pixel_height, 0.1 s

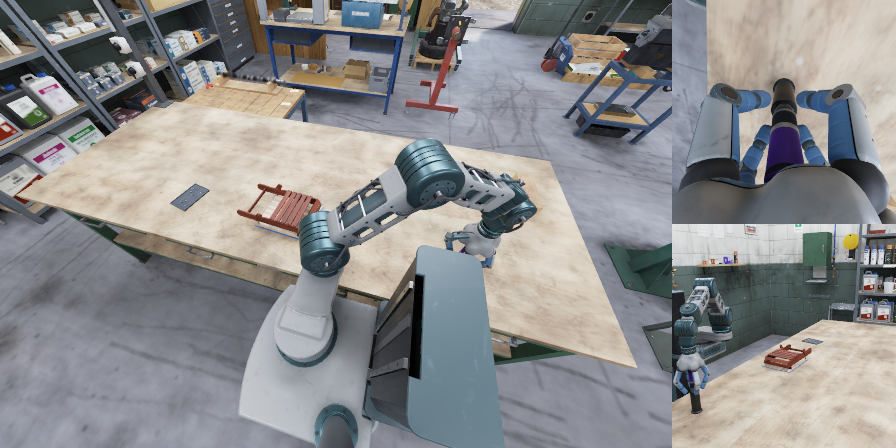R 414 664 346, 0 100 0, 67 0 74, 53, tips 0 -36 157, 35 0 157, 0 36 157, -36 0 157. Base. Head -75 54. Camera 778, 0 81 59, 100 0 0

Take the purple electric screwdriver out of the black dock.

R460257114500500500492t500504500i496500500m500496500r504500500 B500500500
